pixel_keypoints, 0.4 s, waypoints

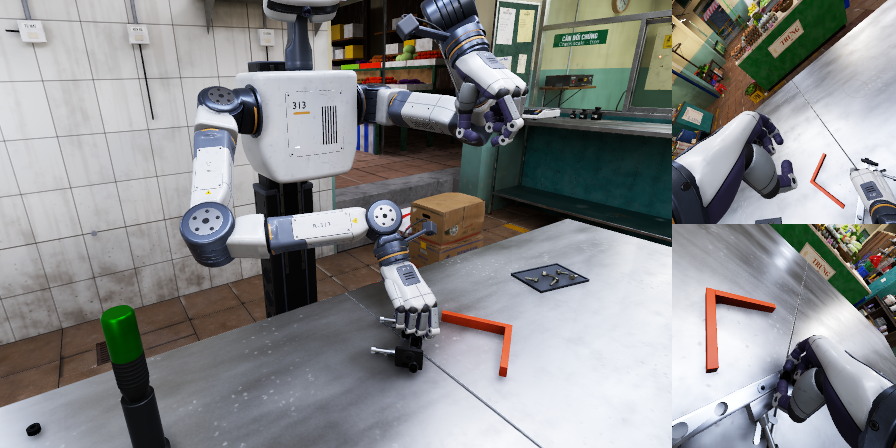R 150 207 748, 3 94 33, 41 29 -86, 6, tips 17 32 106, 18 62 107, 7 44 66, -10 42 60, -21 41 54. L 224 -116 601, 3 94 34, -51 -28 81, 14, tips 17 -26 107, 17 -68 108, 6 -43 74, -10 -40 66, -21 -39 60. Camera 474, -2 -94 -35

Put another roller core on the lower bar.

R581577500573656504584670495t500494501i499504500m500500502r500499501l500499502 L655256500638382497655386503t500500500i500500500m500500500l500500500
